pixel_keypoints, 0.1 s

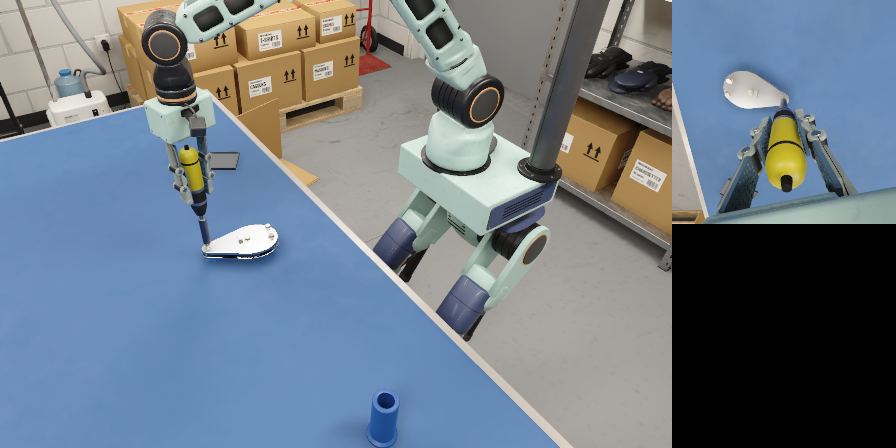R -262 -69 962, -1 77 64, -66 47 -58, 33. Camera 752, 1 -77 -64

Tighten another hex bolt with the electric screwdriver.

R349360501364441491355448511
